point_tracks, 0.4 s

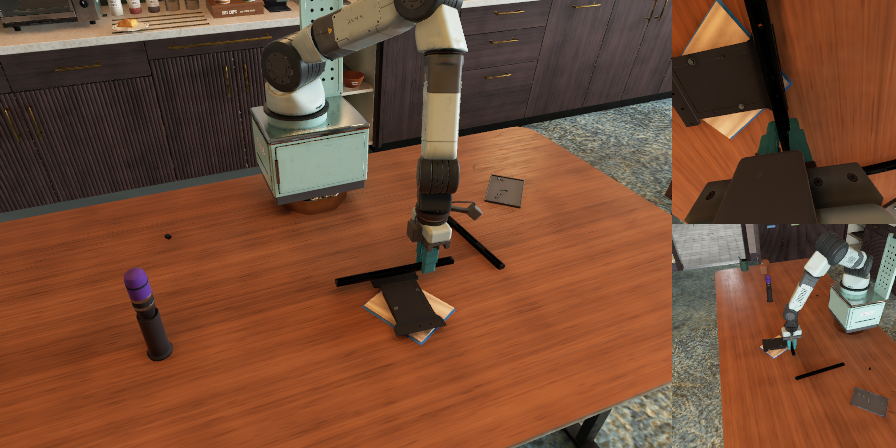R 196 86 1056, 1 81 59, -27 -57 78, 18. Camera 1505, -1 -80 -59
0: (430.5, 217.6, 0.985)
1: (428.1, 267.7, 1.042)
2: (421.1, 256.8, 1.071)

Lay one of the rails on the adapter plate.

0: (429.4, 221.1, 0.991)
1: (425.4, 268.2, 1.054)
2: (421.8, 262.3, 1.069)
